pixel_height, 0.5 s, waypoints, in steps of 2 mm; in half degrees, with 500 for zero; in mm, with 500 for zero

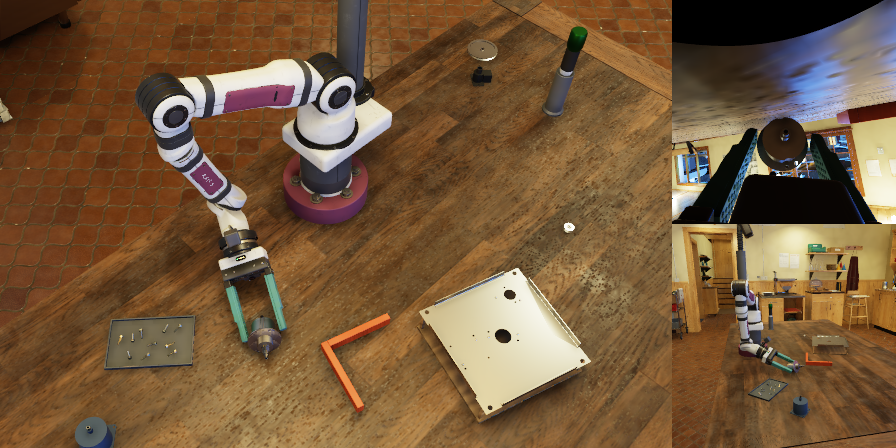R -107 1095 608, 30 37 -88, 94 -25 22, 56. Camera 1880, 1 79 61, 100 -2 0

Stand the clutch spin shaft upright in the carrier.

R263330392500500500460
